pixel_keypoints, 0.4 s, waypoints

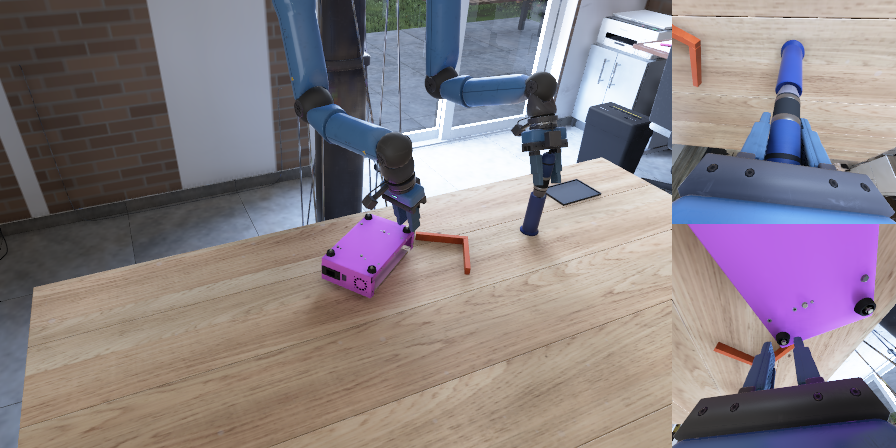R 174 -6 1235, 23 67 71, -67 -41 61, 28. L 519 -110 1265, 10 99 8, 98 -12 19, 38. Base. Camera 1547, 0 -83 -56

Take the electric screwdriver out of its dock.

R564441500 L706355497718427496700430498 B500500500
